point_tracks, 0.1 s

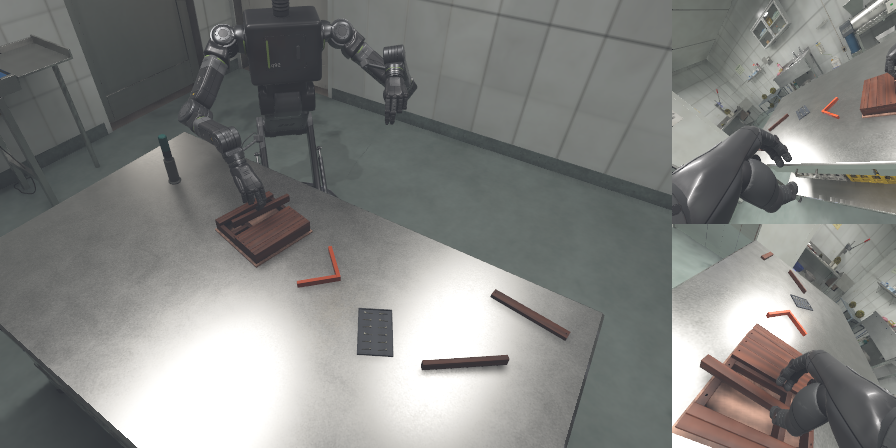R -264 -71 1493, 0 73 68, 63 53 -56, 28, tips 15 25 125, 24 68 126, 7 69 125, -10 40 66, -21 39 60. L 181 -357 1541, -2 91 41, 2 -41 91, 27, tips 15 -26 124, 23 -68 125, 7 -68 125, -10 -40 67, -21 -39 60. Base. Camera 1059, 1 -73 -68
0: (250.6, 172.0, 1.411)
1: (251.2, 197.7, 1.507)
2: (259.0, 205.1, 1.480)
3: (0.015, 0.025, 0.125)
4: (0.024, 0.068, 0.126)
5: (0.007, 0.069, 0.125)
6: (-0.010, 0.040, 0.066)
7: (-0.021, 0.039, 0.060)
10: (390.4, 81.5, 1.491)
11: (387.4, 116.8, 1.563)
12: (388.7, 119.6, 1.520)
13: (0.015, -0.026, 0.124)
14: (0.023, -0.068, 0.125)
15: (0.007, -0.068, 0.125)
16: (-0.010, -0.040, 0.067)
17: (-0.021, -0.039, 0.060)
base: (0.000, 0.000, 0.000)

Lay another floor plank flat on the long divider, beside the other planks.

0: (251.2, 176.2, 1.422)
1: (251.7, 201.5, 1.517)
2: (259.4, 208.8, 1.490)
3: (0.015, 0.025, 0.124)
6: (-0.010, 0.040, 0.065)
7: (-0.021, 0.039, 0.059)
10: (390.4, 81.5, 1.492)
11: (387.4, 116.8, 1.563)
12: (388.6, 119.6, 1.520)
